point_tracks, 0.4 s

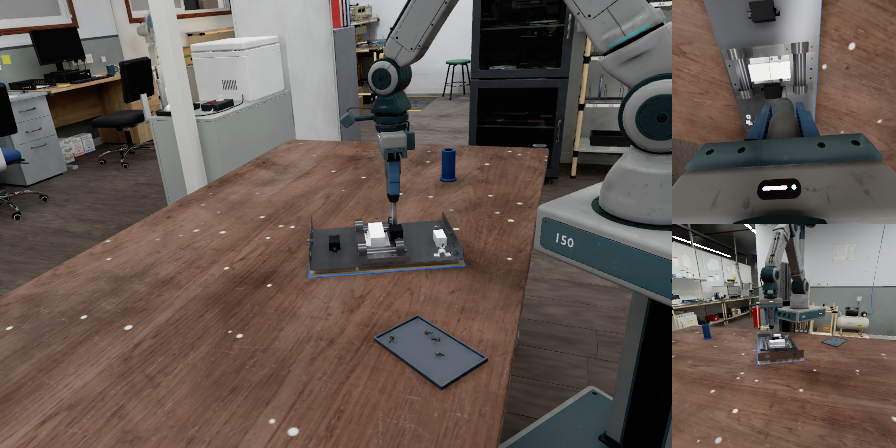R 120 -81 1064, 8 91 40, -2 -40 92, 34. Base. Camera 497, -7 -91 -40
0: (390.2, 127.8, 1.016)
1: (393.7, 188.8, 1.039)
2: (390.5, 180.3, 1.089)
base: (0.000, 0.000, 0.000)

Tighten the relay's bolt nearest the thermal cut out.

0: (390.3, 129.2, 1.017)
1: (392.7, 187.3, 1.056)
2: (391.5, 184.1, 1.075)
